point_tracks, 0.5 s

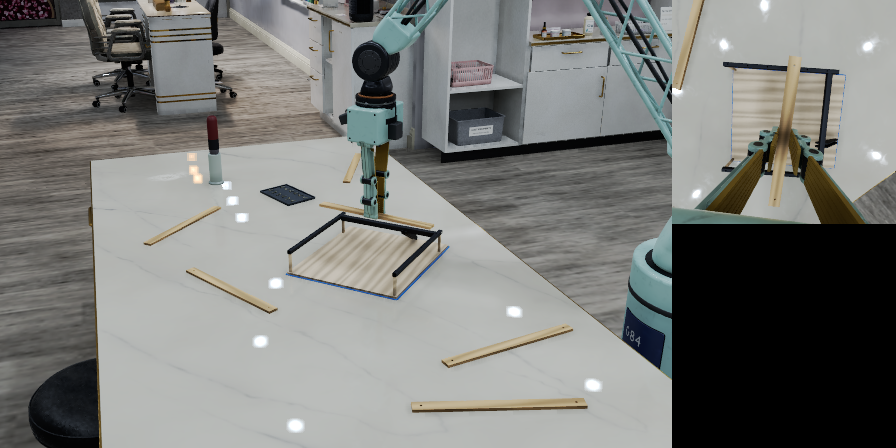R 90 -41 1813, 1 93 36, 53 -31 79, 21. Base. Camera 786, -1 -93 -38
0: (374.2, 155.5, 1.770)
1: (369.2, 208.1, 1.797)
2: (378.1, 202.9, 1.829)
base: (0.000, 0.000, 0.000)

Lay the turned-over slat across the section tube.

0: (384.4, 155.7, 1.850)
1: (381.2, 205.2, 1.883)
2: (386.3, 201.3, 1.908)
